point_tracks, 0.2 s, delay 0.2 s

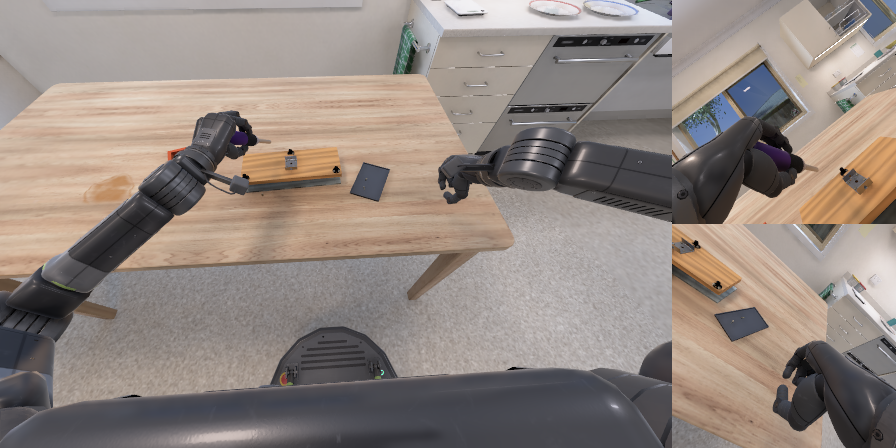R 259 -72 542, -1 54 84, -6 -84 54, 2, tips 18 34 107, 18 60 108, 7 43 74, -10 40 66, -21 39 60. L -219 -203 540, 12 -24 96, -15 96 25, 22, tips 15 -27 124, 24 -63 125, 5 -66 124, -10 -43 56, -22 -42 50. Base. Head -3 53. Camera 560, 0 -54 -84
0: (468.5, 152.6, 0.440)
1: (444.6, 196.4, 0.536)
2: (441.6, 189.2, 0.548)
3: (0.018, 0.034, 0.107)
4: (0.018, 0.060, 0.108)
5: (0.007, 0.043, 0.074)
6: (-0.010, 0.040, 0.066)
7: (-0.021, 0.039, 0.060)
10: (210.9, 130.0, 0.425)
11: (243.1, 147.2, 0.546)
12: (243.9, 128.6, 0.535)
13: (0.015, -0.027, 0.124)
14: (0.024, -0.063, 0.125)
15: (0.005, -0.066, 0.124)
16: (-0.010, -0.043, 0.056)
17: (-0.022, -0.042, 0.050)
base: (0.000, 0.000, 0.000)
head: (-0.059, 0.922)

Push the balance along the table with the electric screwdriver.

0: (468.5, 152.6, 0.440)
1: (444.7, 196.5, 0.535)
2: (441.7, 189.2, 0.548)
3: (0.018, 0.034, 0.106)
4: (0.018, 0.061, 0.108)
5: (0.007, 0.043, 0.073)
10: (223.4, 144.9, 0.421)
11: (251.0, 153.1, 0.540)
12: (250.9, 141.0, 0.532)
13: (0.016, -0.049, 0.117)
14: (0.022, -0.055, 0.122)
15: (0.006, -0.055, 0.120)
